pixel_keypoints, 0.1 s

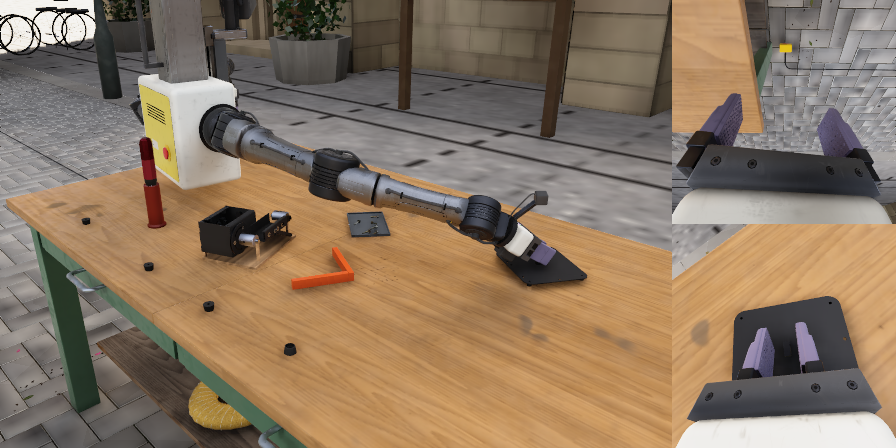R 441 59 1288, 84 42 35, 18 38 -91, 30. L -412 -415 2274, 2 92 39, -55 -32 77, 94. Base. Camera 1363, -2 -92 -39

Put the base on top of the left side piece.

R661508501697535501709550501 L389288500 B500500500
